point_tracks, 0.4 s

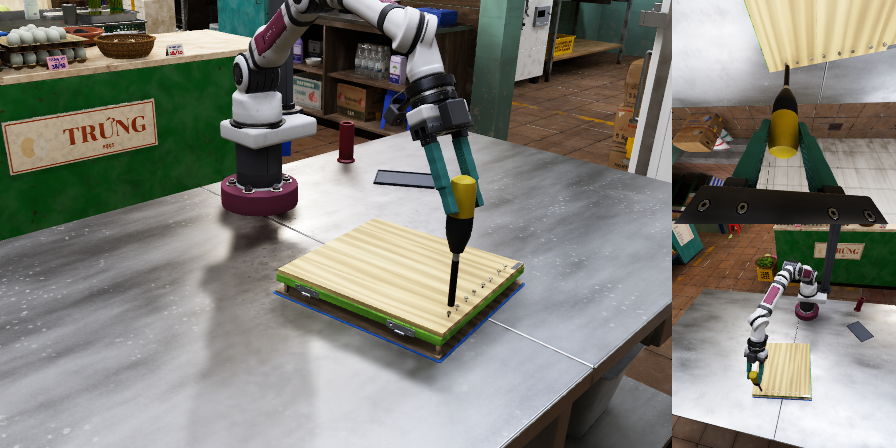R 174 -30 922, 27 96 -4, 82 -21 54, 37. Camera 559, 2 -92 -40
0: (438.0, 117.3, 0.926)
1: (446.8, 205.3, 0.906)
2: (476.8, 197.4, 0.937)

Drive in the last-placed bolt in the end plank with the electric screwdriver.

0: (435.5, 120.5, 0.926)
1: (454.4, 206.0, 0.916)
2: (464.9, 203.2, 0.927)
